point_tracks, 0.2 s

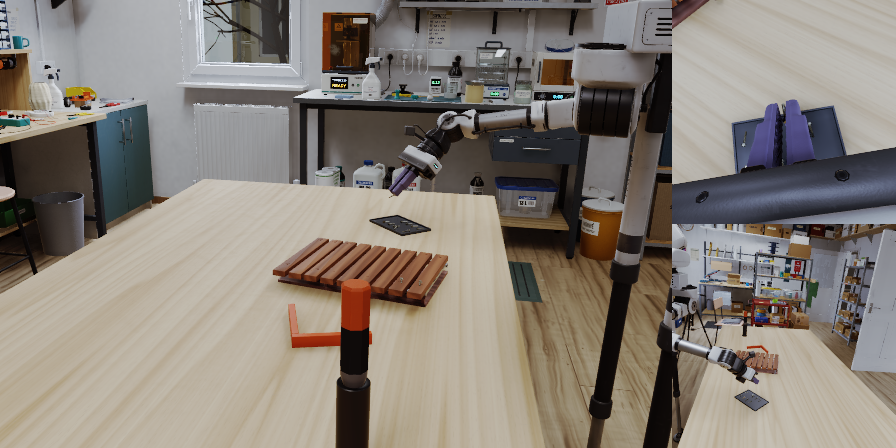R 155 -89 1646, -66 75 -7, -50 -37 78, 6. Base. Camera 494, 1 -96 -29
0: (424.7, 154.8, 1.654)
1: (397.5, 190.4, 1.636)
2: (391.8, 187.1, 1.656)
base: (0.000, 0.000, 0.000)

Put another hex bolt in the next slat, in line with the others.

0: (422.3, 149.7, 1.594)
1: (396.9, 189.6, 1.586)
2: (392.1, 186.9, 1.601)
